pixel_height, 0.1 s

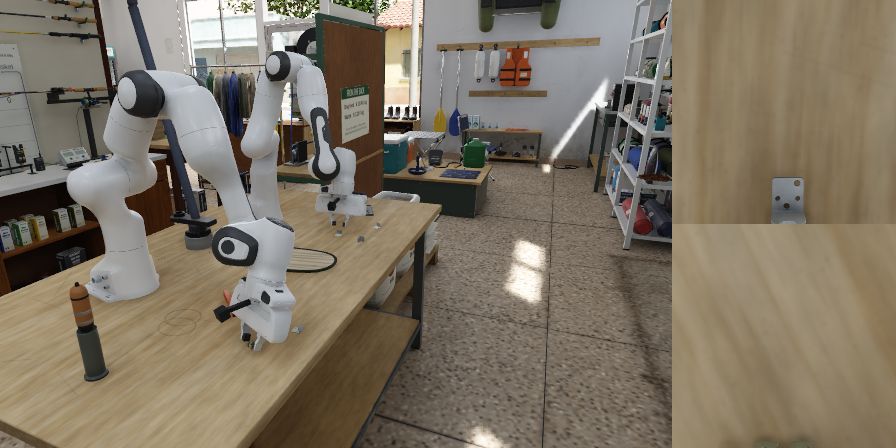R -207 587 918, -26 94 -22, -64 0 76, 36. L 2 556 1672, -10 97 -24, -93 -1 38, 34. Camera 605, -1 32 95, 100 2 0

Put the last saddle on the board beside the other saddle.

R251339018500500500497
